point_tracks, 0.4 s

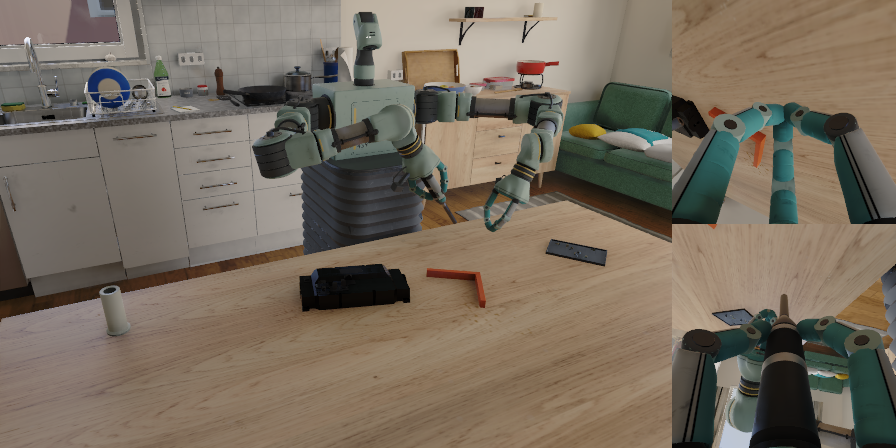R 259 -78 1214, 53 65 55, -19 -54 82, 23, tips 0 -20 146, 18 10 145, -16 8 145. L 432 7 1318, -42 88 22, 72 18 67, 0, tips 0 6 147, 4 -4 146, -4 -4 146. Base. Camera 625, -1 -91 -41
0: (416.7, 158.3, 1.148)
1: (440.4, 196.6, 1.196)
2: (434.1, 188.3, 1.232)
3: (0.000, -0.020, 0.146)
4: (0.018, 0.010, 0.145)
5: (-0.016, 0.008, 0.145)
10: (513.7, 186.4, 1.291)
11: (493.6, 226.1, 1.324)
12: (489.9, 224.8, 1.311)
13: (0.000, 0.006, 0.147)
14: (0.004, -0.004, 0.146)
15: (-0.004, -0.004, 0.146)
base: (0.000, 0.000, 0.000)

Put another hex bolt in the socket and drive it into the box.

0: (416.6, 157.9, 1.148)
1: (439.2, 194.8, 1.202)
2: (435.1, 189.3, 1.225)
3: (0.001, 0.004, 0.132)
4: (-0.009, -0.011, 0.123)
5: (0.000, -0.003, 0.135)
10: (487.1, 187.6, 1.301)
11: (466.3, 227.1, 1.324)
12: (459.0, 222.5, 1.306)
13: (0.000, -0.011, 0.137)
14: (-0.014, 0.008, 0.132)
15: (0.014, 0.008, 0.132)
